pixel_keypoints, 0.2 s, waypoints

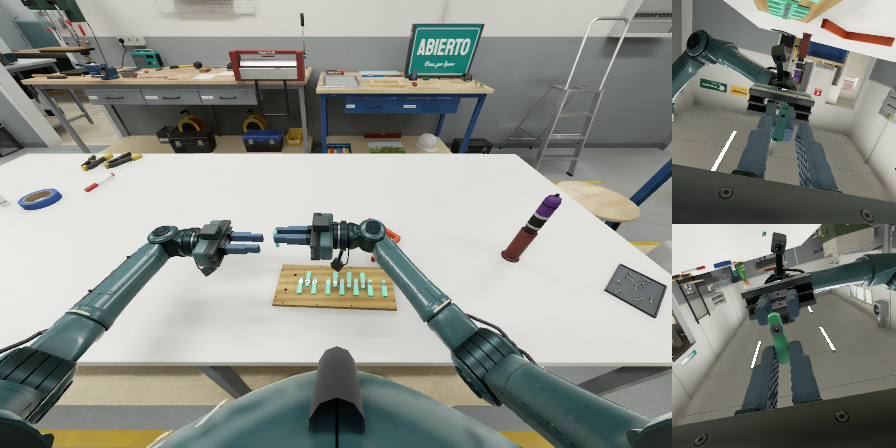R -128 25 530, -100 -1 -1, 0 65 -76, 12. L -188 45 549, 100 2 1, 0 -67 74, 24. Base. Head 0 42. Camera 548, 0 -74 -67

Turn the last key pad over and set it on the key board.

R501514496450515502448522518 L354523492409517511403541501 B500500500
